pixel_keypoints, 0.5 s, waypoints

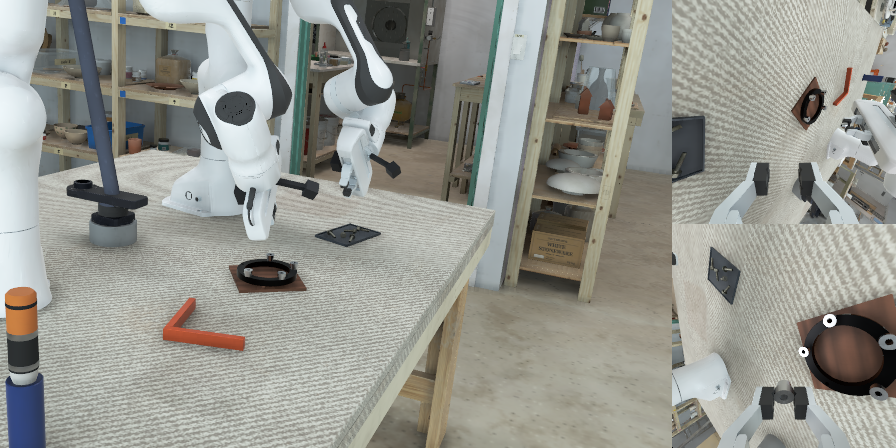R -130 -23 1397, 14 62 78, -9 79 -61, 16. L 23 -84 1592, -32 85 -43, -19 -50 -85, 25. Camera 528, 9 -95 -29

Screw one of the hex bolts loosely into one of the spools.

R413423536415501507414511503 L528376505515449538522452539
